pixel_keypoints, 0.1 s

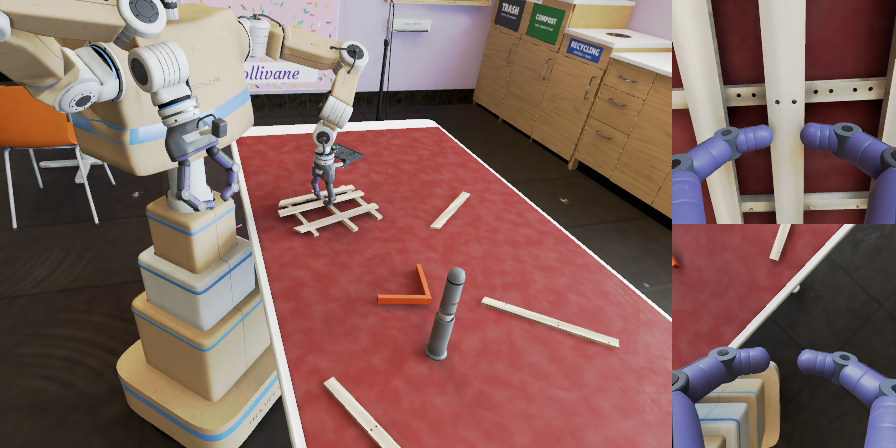R -198 -32 762, 31 89 34, -54 46 -70, 18, tips 0 -18 130, 0 17 131. L -43 -70 1425, -5 82 57, 52 51 -69, 18, tips 0 19 131, 0 -15 131. Base. Camera 758, 6 -83 -56

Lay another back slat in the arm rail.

R355371500391465498377477502t500500500i500501500 L487418502488470506484465498t500491496i500514493
